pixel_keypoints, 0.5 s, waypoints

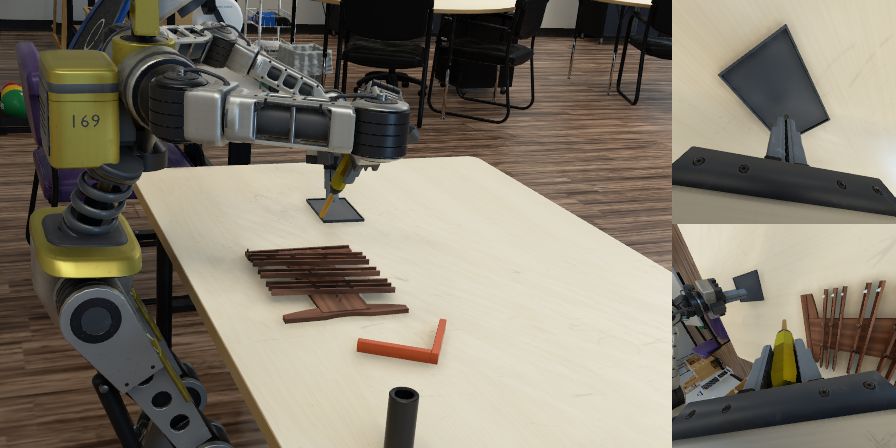R 20 -104 1810, -27 53 81, 24 85 -47, 31. L -8 -63 2141, -1 98 18, 89 9 -45, 2. Base. Camera 1481, 7 -94 -34

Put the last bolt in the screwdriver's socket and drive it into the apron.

R528362502506401502512429505 L487383484491464474489465477 B500500500
